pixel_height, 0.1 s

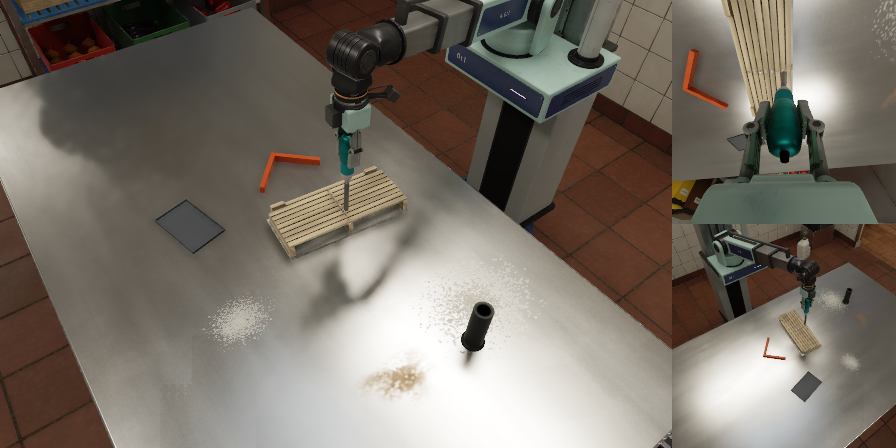R 24 758 860, -2 100 -2, 48 -1 -88, 34. Base. Camera 987, 0 75 66, 100 0 0

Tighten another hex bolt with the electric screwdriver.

R348156222500500500490
